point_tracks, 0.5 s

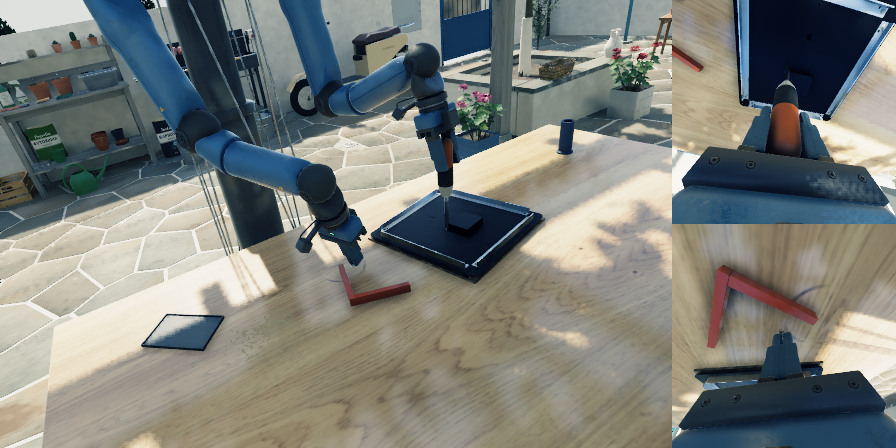R 43 75 937, 36 68 64, -75 -20 63, 2. L 252 -140 947, 32 89 32, 71 -45 54, 38. Base. Camera 1342, -16 -86 -49
0: (335.0, 219.7, 0.860)
1: (357.9, 257.6, 0.930)
2: (350.3, 255.2, 0.944)
10: (433.1, 109.3, 0.909)
11: (453.4, 156.5, 0.962)
12: (439.0, 165.9, 0.931)
base: (0.000, 0.000, 0.000)

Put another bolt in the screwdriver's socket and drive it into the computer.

0: (319.0, 226.4, 0.848)
1: (353.2, 255.2, 0.920)
2: (350.3, 247.6, 0.936)
10: (432.3, 109.1, 0.911)
11: (451.8, 156.8, 0.962)
12: (439.5, 164.9, 0.935)
